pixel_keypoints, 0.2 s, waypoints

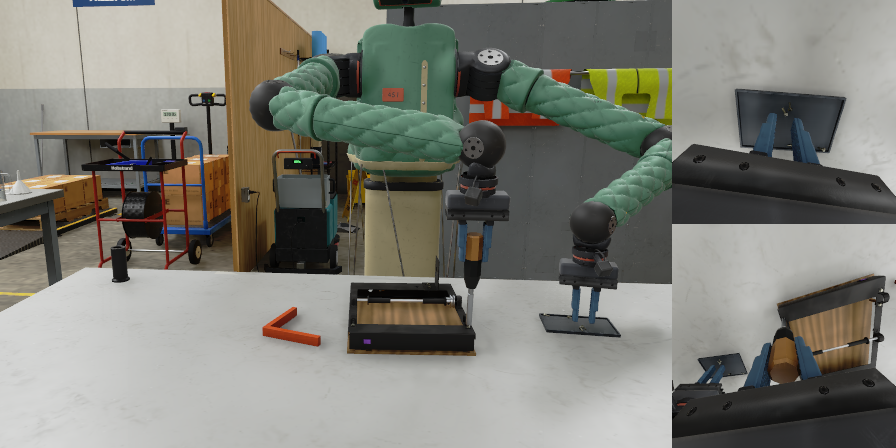R 262 58 1036, 1 96 28, -99 -2 11, 31. L 538 200 1179, 1 98 21, -94 -6 33, 22. Camera 475, 0 -98 -21

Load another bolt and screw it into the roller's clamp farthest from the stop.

R639451500646543501625542500 L750557501736636499753638503
